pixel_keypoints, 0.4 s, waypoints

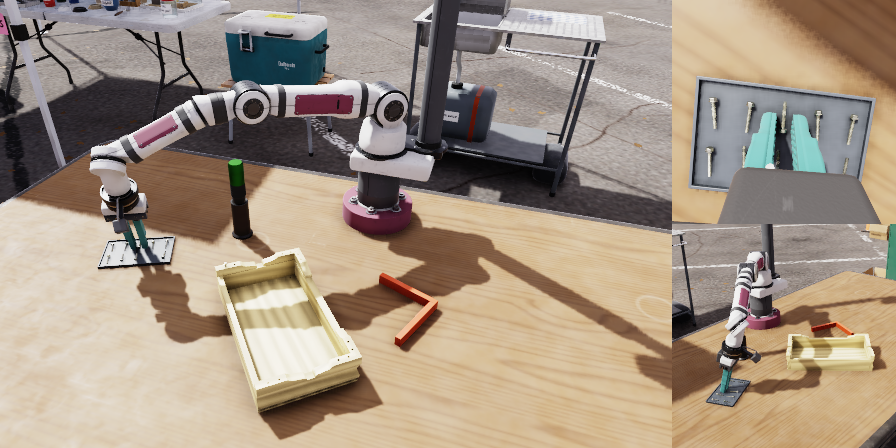R -436 42 1120, -7 64 76, 98 -8 16, 12. Camera 688, 2 -83 -56

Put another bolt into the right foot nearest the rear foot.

R290474501298529502309527501
